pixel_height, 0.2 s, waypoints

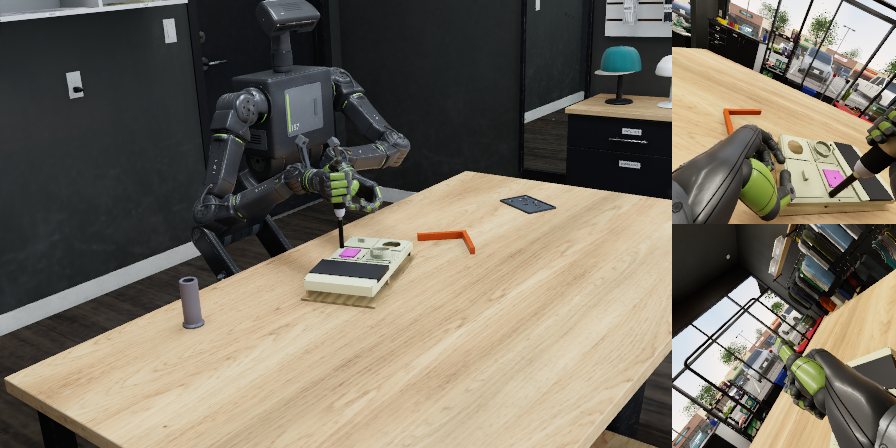R 34 499 1808, 97 -8 -24, -24 -7 -97, 0, tips 66 95 80, 22 35 72, 5 30 66, -11 29 66, -28 41 73. L 30 627 1930, -17 52 -83, -98 0 20, 2, tips 18 -35 106, 18 -60 108, 7 -44 74, -10 -40 66, -22 -39 59. Base. Camera 731, -2 32 95, 100 6 0

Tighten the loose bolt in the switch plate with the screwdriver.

R361177230501500500500t498500500i500502494m500503494r499503496l500500498 L360211104500500500499t500500500i500500500m500500500r500500500l501500500
